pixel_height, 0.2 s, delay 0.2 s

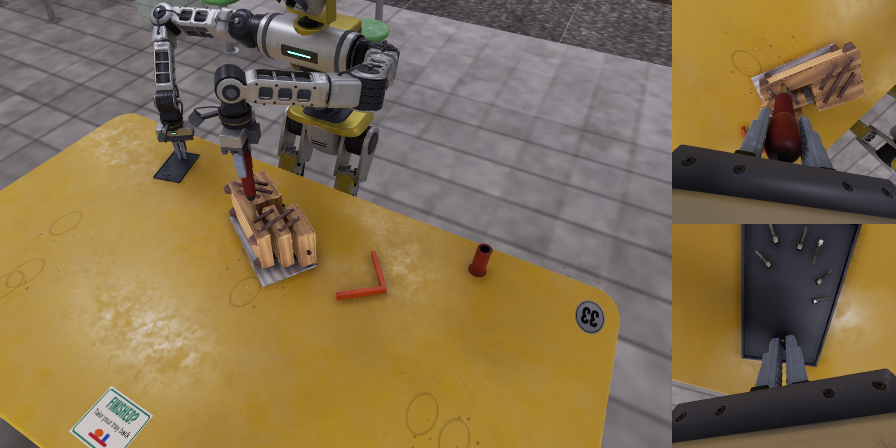R -525 992 1253, 0 100 0, -99 0 -12, 7. L -210 685 824, -1 100 0, 14 0 99, 34. Base. Camera 1008, 0 73 68, 100 0 0

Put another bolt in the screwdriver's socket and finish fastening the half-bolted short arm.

R181154015500500500501 L240146356500500500466
